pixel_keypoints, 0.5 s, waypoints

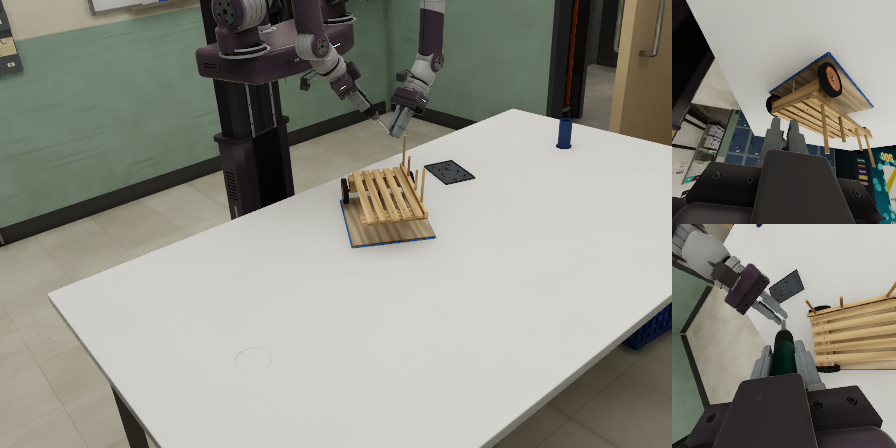R 66 -322 1677, 55 45 71, 18 76 -63, 31. L 163 -257 1796, -45 89 2, 62 33 -71, 12. Base. Camera 794, -8 -88 -47

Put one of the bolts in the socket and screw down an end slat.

R497264493519304491521318494 L577305500561364502556362499 B500500500
